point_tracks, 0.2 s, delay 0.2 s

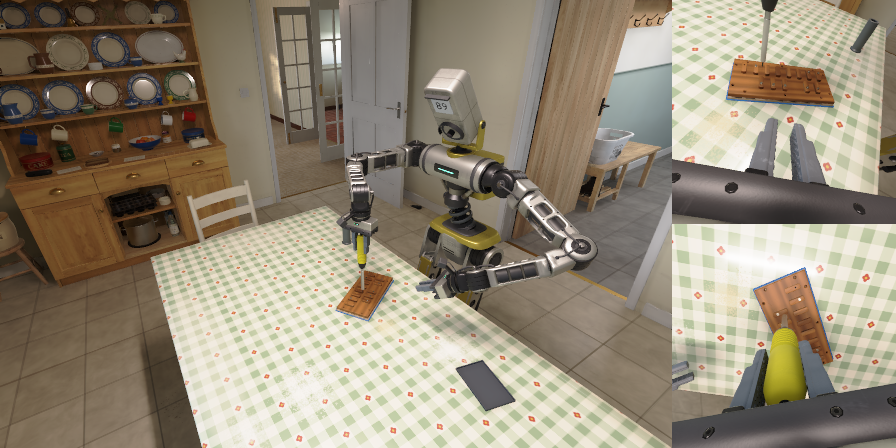R 88 85 1276, 5 89 46, -80 -24 54, 32. L 293 214 1250, -64 22 74, 63 -40 67, 16. Base. Camera 936, -5 -88 -47
0: (359.5, 216.7, 1.220)
1: (366.4, 249.4, 1.262)
2: (353.9, 245.2, 1.290)
10: (451.0, 281.9, 1.161)
11: (422.9, 282.8, 1.261)
12: (417.9, 288.1, 1.238)
base: (0.000, 0.000, 0.000)

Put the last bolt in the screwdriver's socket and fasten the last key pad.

0: (343.5, 224.3, 1.215)
1: (346.9, 255.6, 1.264)
2: (342.2, 253.9, 1.275)
10: (453.0, 282.2, 1.154)
11: (424.7, 283.1, 1.255)
12: (419.7, 288.4, 1.231)
